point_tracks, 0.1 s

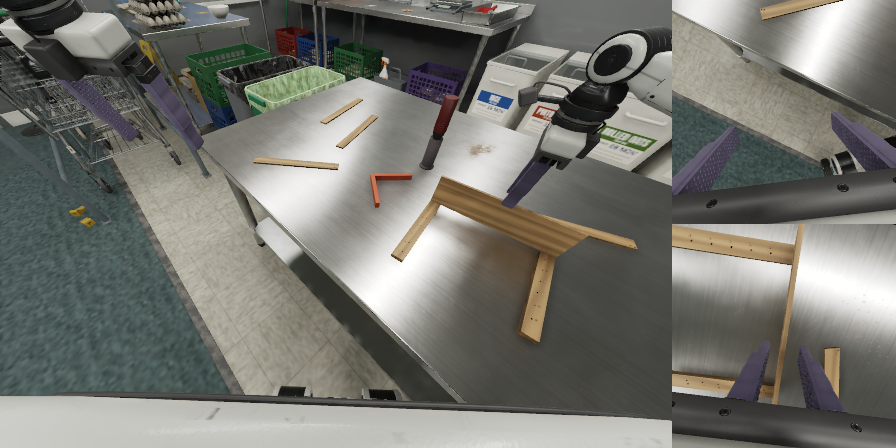R 400 -64 506, 0 63 77, 62 -61 50, 39. L -316 -158 404, 4 46 89, 98 16 -13, 128. Base. Head 2 51. Camera 471, 0 -63 -78
0: (551.4, 147.1, 0.414)
1: (508.7, 202.1, 0.492)
2: (514.7, 187.8, 0.521)
10: (93.3, 62.0, 0.297)
11: (196.6, 139.8, 0.394)
12: (124.7, 130.7, 0.414)
base: (0.000, 0.000, 0.000)
head: (0.030, 0.887)

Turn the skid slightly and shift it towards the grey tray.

0: (543.2, 156.1, 0.429)
1: (502.9, 208.1, 0.506)
2: (509.1, 193.8, 0.536)
10: (93.4, 61.9, 0.298)
11: (196.6, 139.7, 0.394)
12: (124.8, 130.6, 0.414)
